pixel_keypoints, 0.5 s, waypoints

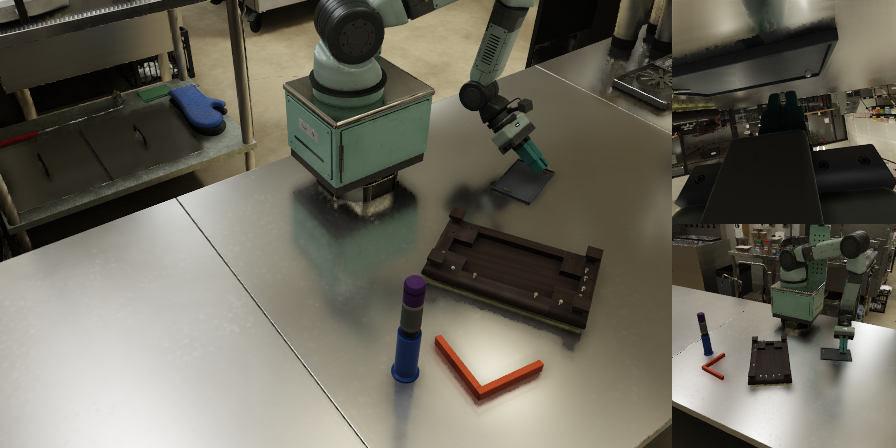R 476 -136 1453, 63 78 -3, 65 -50 57, 6. Camera 882, 0 -76 -65

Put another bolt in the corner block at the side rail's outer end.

R700338450707417460714415453
